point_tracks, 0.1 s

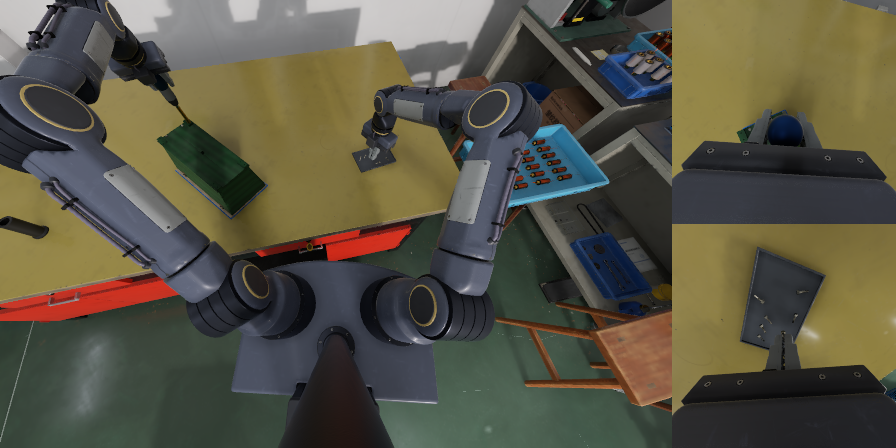R 135 -251 821, -6 39 92, 70 67 -24, 2. L -498 -401 641, -19 -7 98, 93 -34 15, 35. Base. Camera 1469, 0 -39 -92
0: (379.9, 129.0, 0.711)
1: (369.7, 152.5, 0.824)
2: (374.1, 156.1, 0.819)
10: (130.7, 54.0, 0.523)
11: (170.4, 79.8, 0.645)
12: (150.1, 84.6, 0.637)
base: (0.000, 0.000, 0.000)

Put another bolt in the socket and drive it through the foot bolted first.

0: (385.8, 126.5, 0.689)
1: (371.7, 150.6, 0.800)
2: (374.4, 154.9, 0.795)
10: (132.9, 56.8, 0.529)
11: (165.5, 83.5, 0.649)
12: (158.2, 85.2, 0.645)
